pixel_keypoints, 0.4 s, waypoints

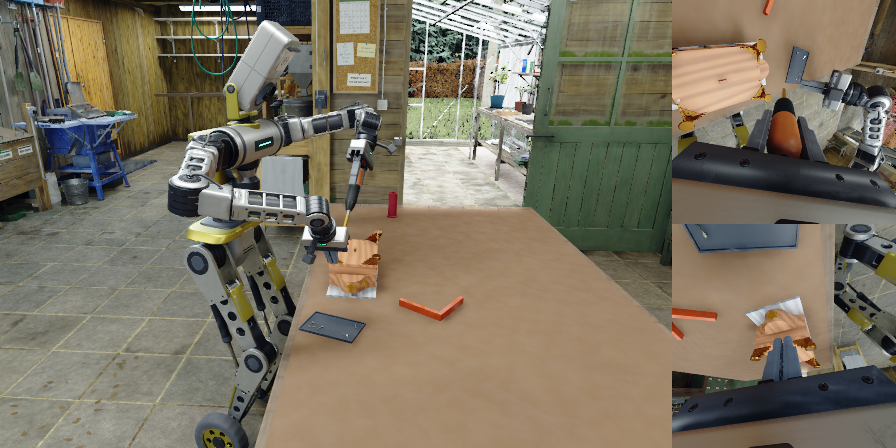R -7 93 1256, 19 58 79, -97 -3 25, 2. L 57 -117 1384, -23 94 -27, -33 -34 -88, 34. Base. Camera 646, 0 -95 -32

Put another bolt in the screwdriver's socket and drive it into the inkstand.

R486513520500548520496547520 L527399491514446488520457481 B500500500
